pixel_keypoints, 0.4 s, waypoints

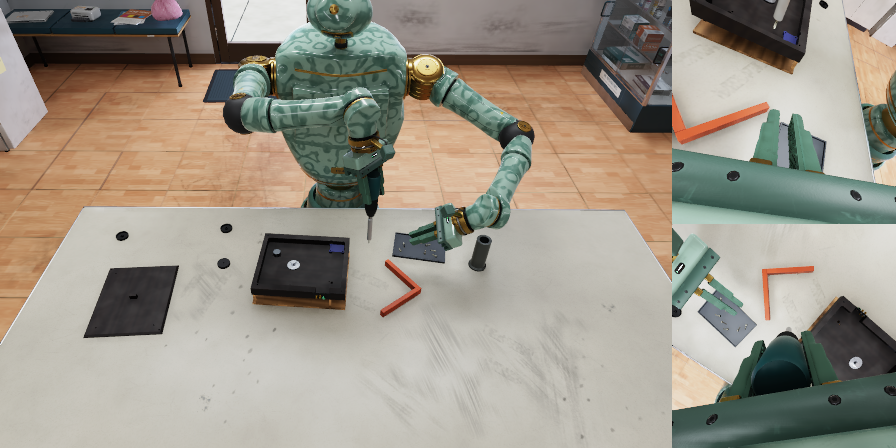R 88 -70 1130, 19 83 52, -68 49 -54, 37. L 209 36 1269, -81 32 50, 5 -81 59, 12. Base. Camera 991, 0 -74 -68

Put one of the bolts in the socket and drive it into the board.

R494384527506449516500455535 L614468517586501533590517530 B500500500
